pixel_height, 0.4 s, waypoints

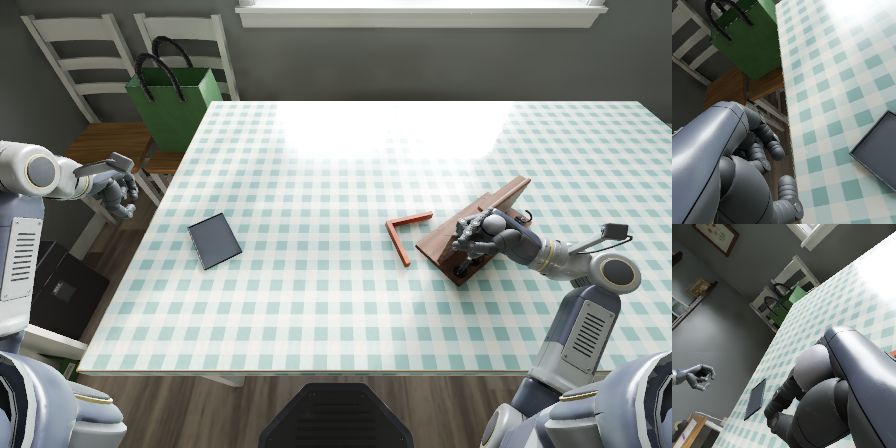R 213 409 284, -99 6 -16, -16 -1 99, 0, tips 12 27 123, 21 28 115, 6 38 73, -10 38 73, -22 37 72. L -422 443 379, 0 100 0, 26 0 -97, 7, tips 17 -31 106, 18 -63 108, 7 -44 74, -10 -40 66, -22 -39 60. Base. Head 0 53. Camera 597, 0 80 60, 100 0 0

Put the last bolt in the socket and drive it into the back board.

R451233186500500498500t518522492i502490492m500501495r500502493l501503488 L133205154500500500499t500500501i500501500m499500500r500500499l500500499 B500500500
